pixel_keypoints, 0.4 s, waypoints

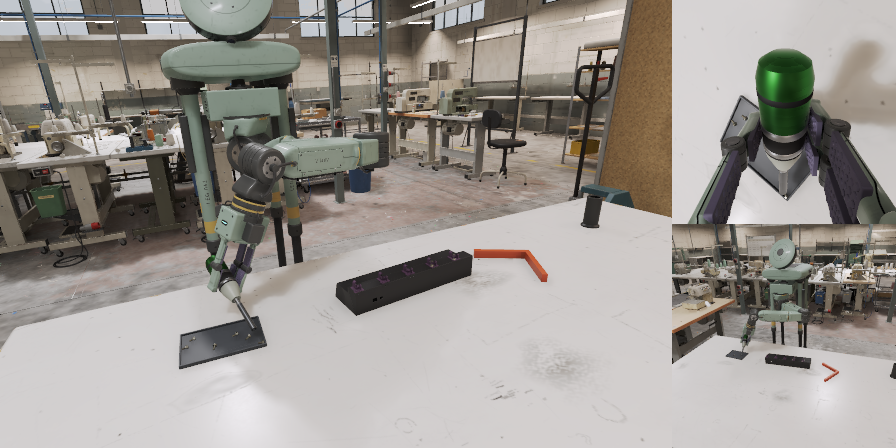R -221 114 753, -32 94 14, 60 9 79, 37. Base. Camera 429, -6 -94 -34

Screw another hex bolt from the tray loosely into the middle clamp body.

R404480487378566496395565479 B500500500
